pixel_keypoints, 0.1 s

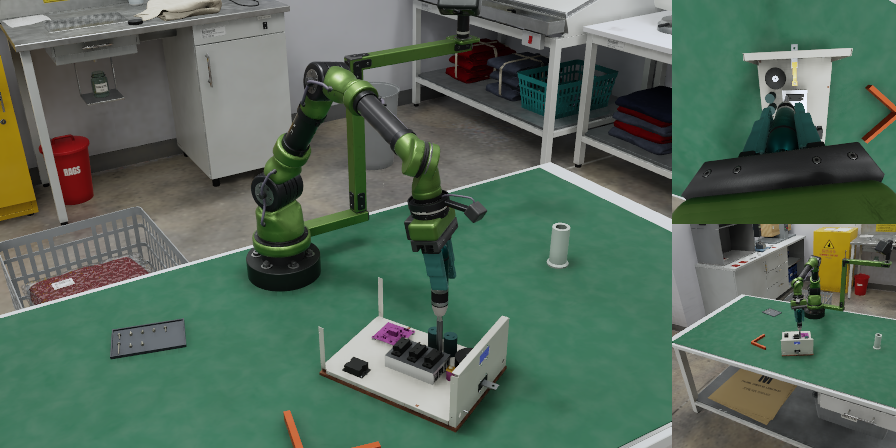R 185 92 1319, 22 90 38, -45 44 -78, 31. Camera 905, -4 -89 -46

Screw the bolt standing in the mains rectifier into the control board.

R593481498607571490603579508
